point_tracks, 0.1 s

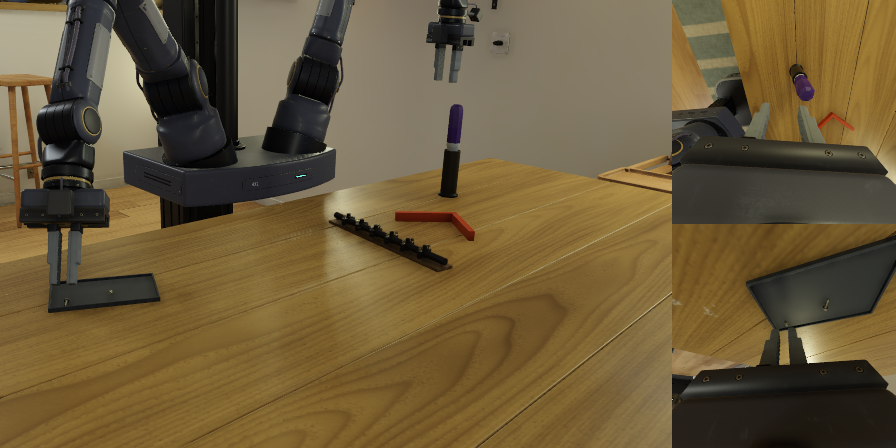R -379 73 899, 5 98 -21, 98 -1 18, 11. L 260 -350 1531, -6 95 30, 58 28 -76, 38. Base. Camera 397, 5 -95 -30
0: (66.3, 191.9, 0.924)
1: (51.0, 275.5, 0.896)
2: (74.7, 275.0, 0.901)
10: (450.6, 22.5, 1.495)
11: (453.8, 76.7, 1.508)
12: (436.2, 74.1, 1.553)
base: (0.000, 0.000, 0.000)

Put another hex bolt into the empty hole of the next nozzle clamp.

0: (67.1, 194.7, 0.924)
1: (52.2, 278.4, 0.896)
2: (75.9, 277.8, 0.902)
10: (450.6, 22.4, 1.494)
11: (453.7, 76.7, 1.508)
12: (436.1, 74.1, 1.553)
